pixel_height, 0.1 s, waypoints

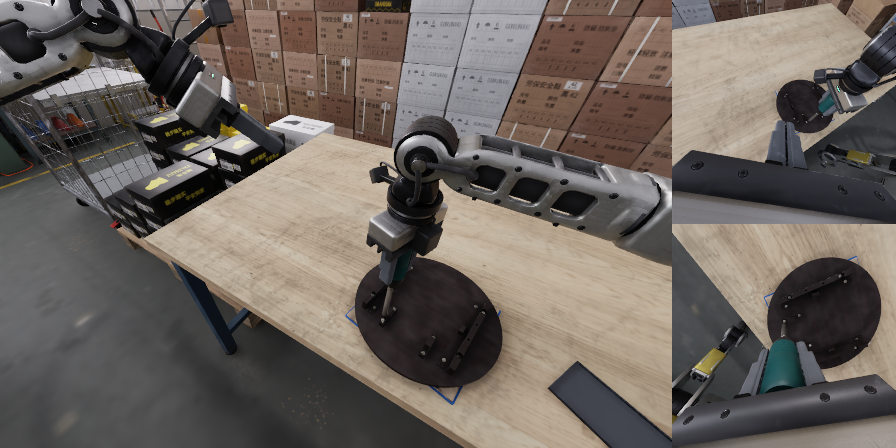R 99 337 286, -1 100 1, 79 0 61, 36. L -94 161 378, 68 71 21, 29 0 -96, 0. Base. Head 11 40. Camera 540, 0 64 77, 100 0 0

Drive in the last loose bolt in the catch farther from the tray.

R394270195499500499490 L272143378500500501505 B500500500
